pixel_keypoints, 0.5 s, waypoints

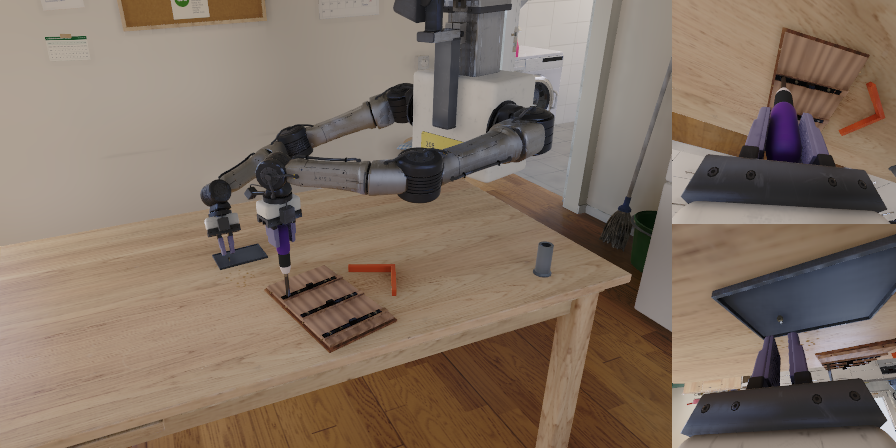R -319 78 1543, 22 97 -5, 94 -19 30, 14. L -132 33 1275, 4 90 43, 79 -30 53, 34. Base. Camera 763, -4 -90 -43

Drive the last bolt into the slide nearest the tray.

R384484504388543505396541503 L441454502449520495442524509 B500501500
